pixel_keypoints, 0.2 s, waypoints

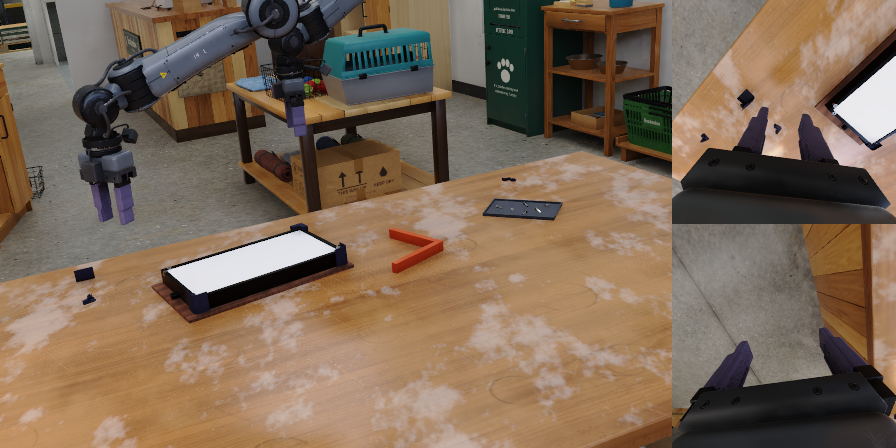R -98 -240 1921, 10 93 35, 22 32 -92, 94. L -413 -16 1464, 8 94 34, 87 10 -48, 44. Base. Camera 583, -10 -93 -35

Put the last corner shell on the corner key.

R454281500 L269399507287495503268488504 B500500500
